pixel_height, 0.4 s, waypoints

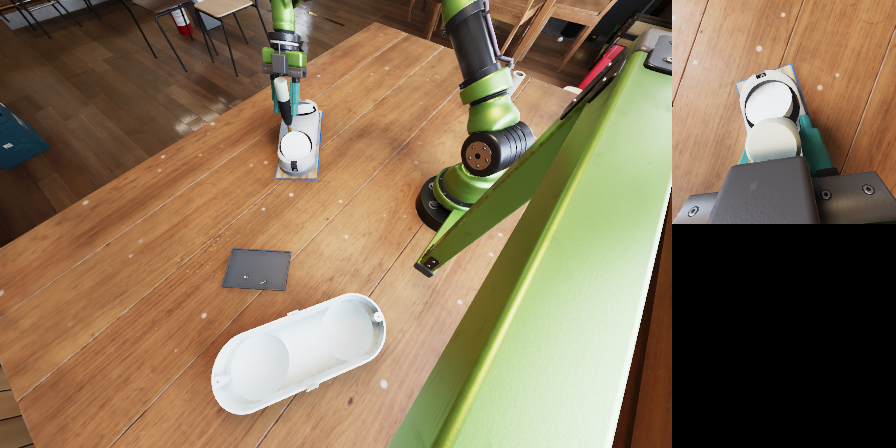R -131 377 548, -10 90 -43, -98 -3 18, 34. Camera 527, 0 88 47, 100 0 0

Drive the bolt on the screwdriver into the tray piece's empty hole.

R286109147501500500466
